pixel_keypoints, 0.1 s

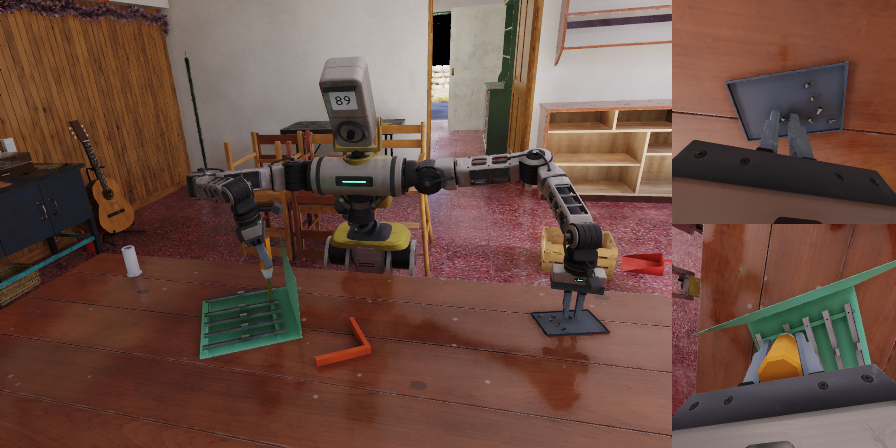R -188 97 1172, 32 87 38, 15 35 -92, 33. L 586 221 1060, 7 92 38, -93 -9 37, 13. Base. Camera 1417, -6 -93 -37

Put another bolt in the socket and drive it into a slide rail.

R414493500431546496431555504 L739561513726624511738626513 B500500500
